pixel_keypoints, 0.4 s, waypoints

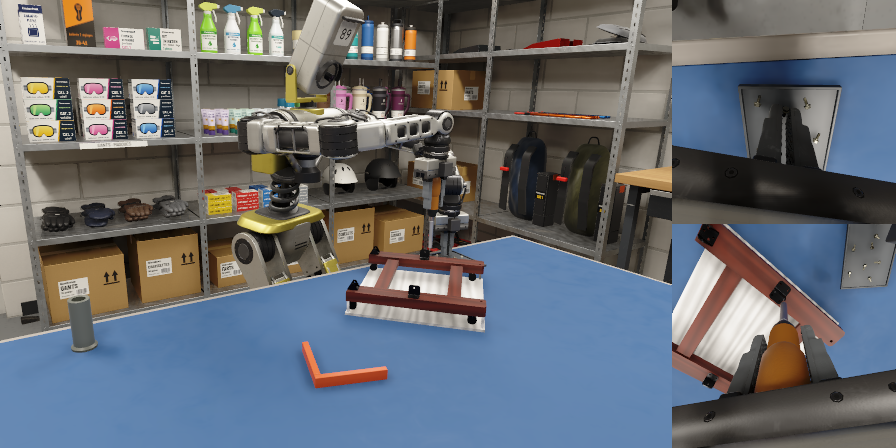R 256 -55 1329, -1 96 27, 79 -16 59, 35. L 340 85 1557, -1 96 26, 96 -6 26, 6. Base. Camera 507, 1 -96 -26

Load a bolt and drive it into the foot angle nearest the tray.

R598399500592468508598467492 L610485501610541500606542502
